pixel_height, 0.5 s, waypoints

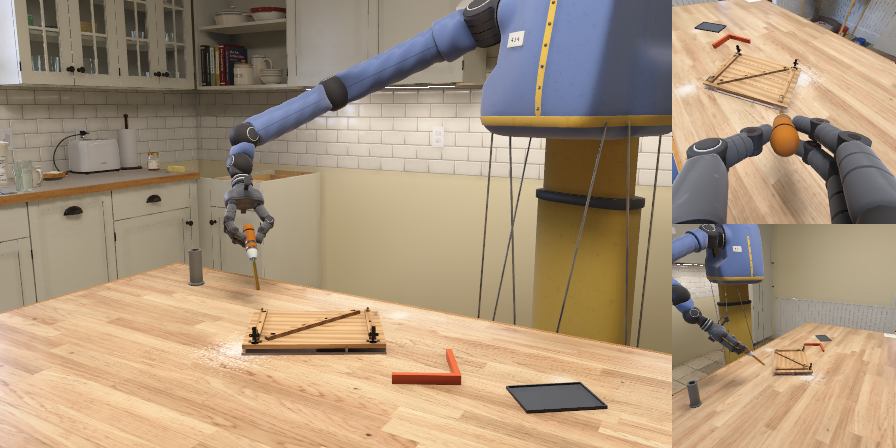R -235 343 1602, 19 66 -72, -96 -2 -27, 18, tips 0 -24 175, 15 19 177, -15 13 175. Base. Camera 523, 0 19 98, 100 0 0

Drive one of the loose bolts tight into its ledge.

R253246158495504496485t500519492i500478490m500491496 B500500500
